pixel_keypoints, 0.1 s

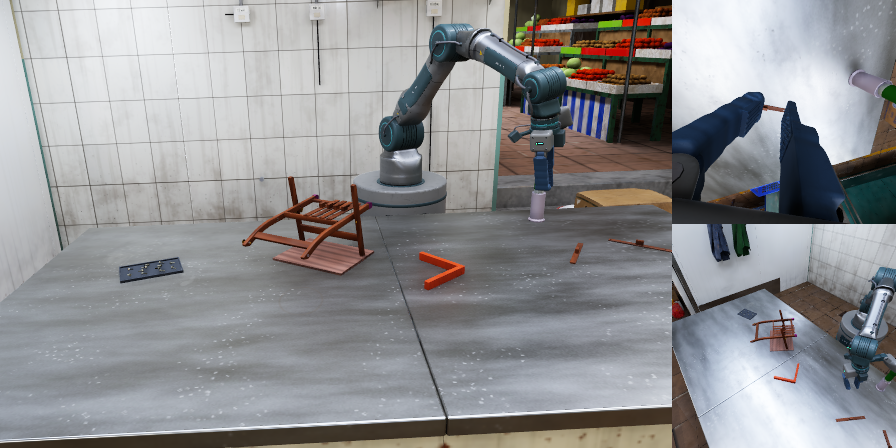R 534 -105 1377, 18 89 41, 49 -44 75, 26. Base. Camera 534, -3 -95 -32

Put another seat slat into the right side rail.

R721393492719465494723454494 B500500500
